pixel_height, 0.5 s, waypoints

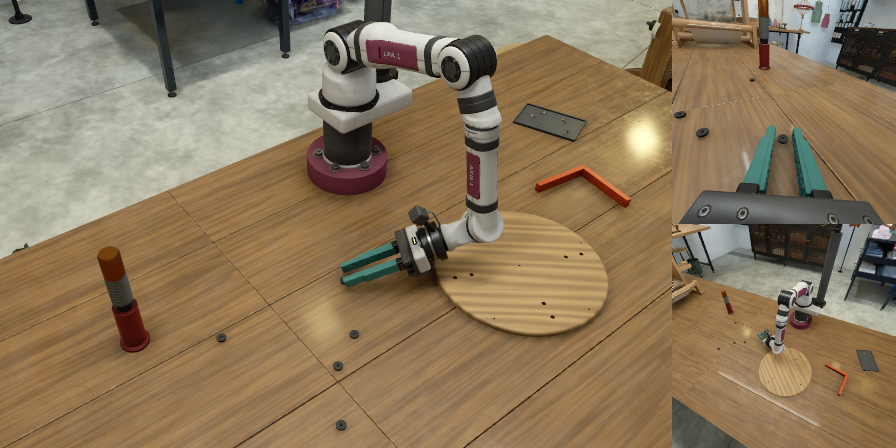R 28 846 815, -92 37 -11, -12 0 99, 24. Camera 867, 0 67 75, 100 -1 0

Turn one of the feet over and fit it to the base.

R348275015
